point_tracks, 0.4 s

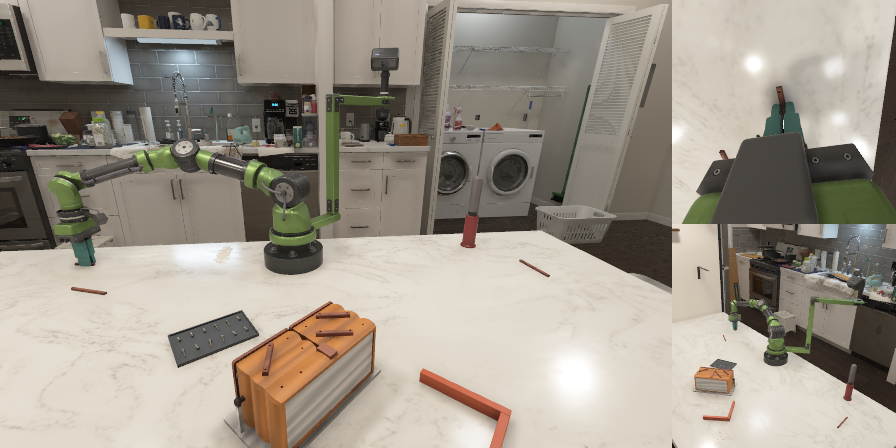R -705 104 921, 0 94 33, 6 -33 94, 7. Camera 417, 0 -94 -33
0: (74.8, 219.6, 0.881)
1: (82.2, 261.8, 0.908)
2: (89.7, 257.7, 0.933)

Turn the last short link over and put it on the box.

0: (74.1, 216.4, 0.879)
1: (82.6, 258.3, 0.909)
2: (88.2, 255.3, 0.928)
